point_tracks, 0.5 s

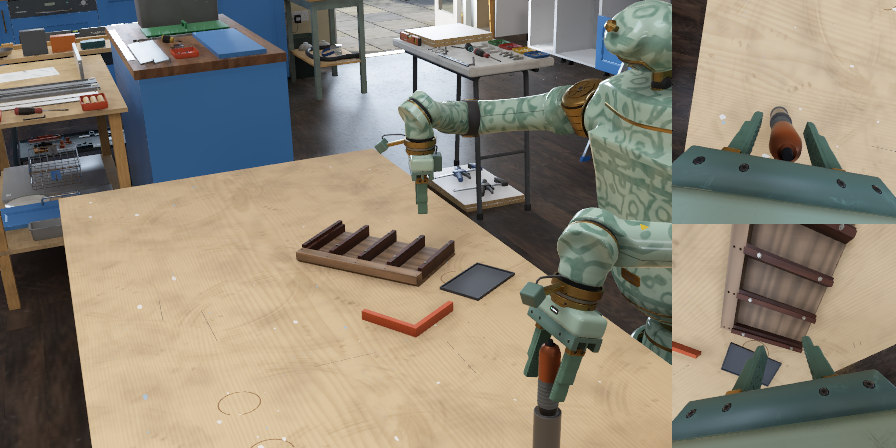R 190 -45 1932, 6 92 38, 1 -38 93, 50. L 293 219 1222, -24 93 27, -33 -34 88, 58. Base. Camera 1598, -6 -92 -38
0: (419.4, 150.8, 1.887)
1: (421.9, 208.3, 1.900)
2: (419.3, 197.1, 1.964)
10: (570.9, 301.3, 1.189)
11: (529.8, 365.8, 1.256)
12: (559.9, 393.5, 1.187)
base: (0.000, 0.000, 0.000)

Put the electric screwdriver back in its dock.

10: (572.9, 264.0, 1.168)
11: (531.1, 331.6, 1.235)
12: (561.8, 357.8, 1.166)
